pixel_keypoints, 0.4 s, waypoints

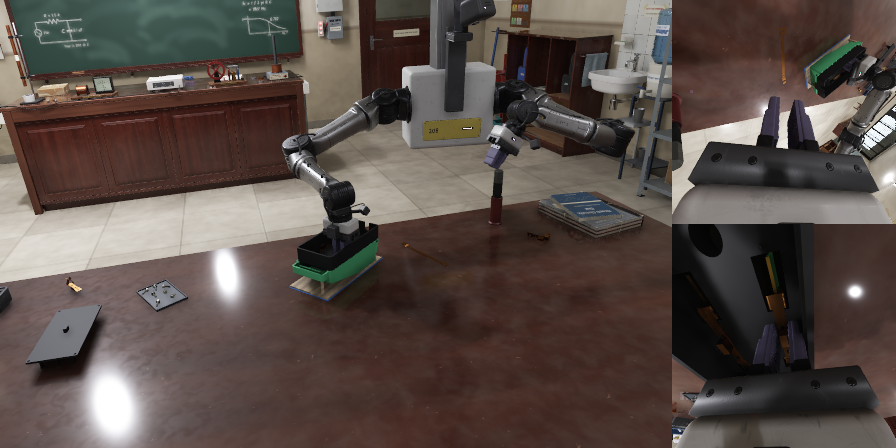R 19 77 1504, 7 91 42, 80 20 -56, 14. L 480 -188 1561, -48 87 13, -79 -36 -49, 14. Base. Camera 779, -6 -91 -41

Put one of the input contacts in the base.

R503478499 L683368503655414515666424508 B500500500
